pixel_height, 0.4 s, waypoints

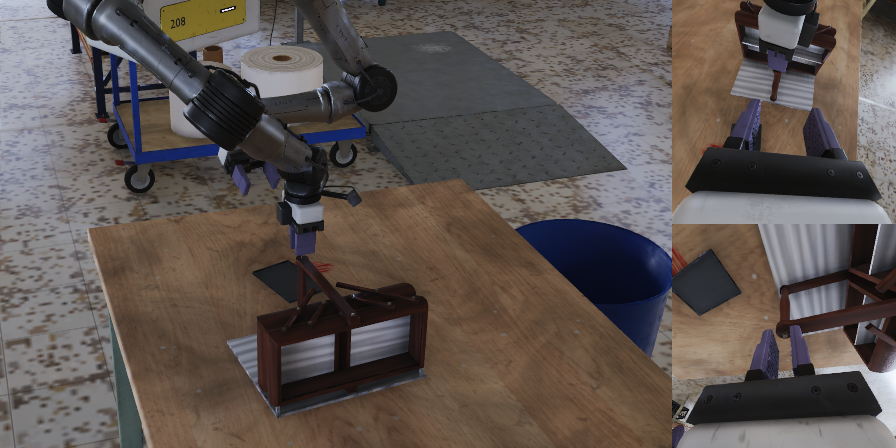R -43 977 1776, 0 100 0, 37 0 -93, 18. L -133 906 1905, 43 50 -75, -87 0 -50, 54. Base. Camera 1174, 1 46 89, 100 -2 0

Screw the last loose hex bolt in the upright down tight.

R301247192500418500494 L259181269 B500500500
